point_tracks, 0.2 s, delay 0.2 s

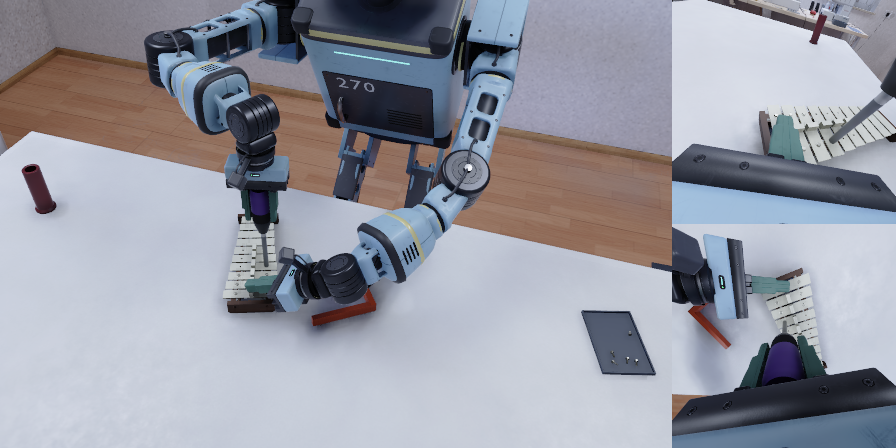R -145 -20 1206, -1 78 63, -100 -5 5, 38. L -164 121 1230, -86 11 50, 33 -63 70, 0. Base. Camera 965, 0 -75 -67
0: (255.7, 160.5, 1.131)
1: (274.9, 213.4, 1.205)
2: (245.4, 211.9, 1.207)
10: (302.6, 280.6, 1.171)
11: (253.9, 280.9, 1.237)
12: (249.6, 288.0, 1.223)
base: (0.000, 0.000, 0.000)

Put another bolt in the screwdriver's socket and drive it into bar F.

0: (254.6, 158.3, 1.127)
1: (264.9, 210.9, 1.202)
2: (253.9, 210.4, 1.203)
10: (302.8, 282.4, 1.173)
11: (254.5, 283.1, 1.241)
12: (250.3, 290.2, 1.227)
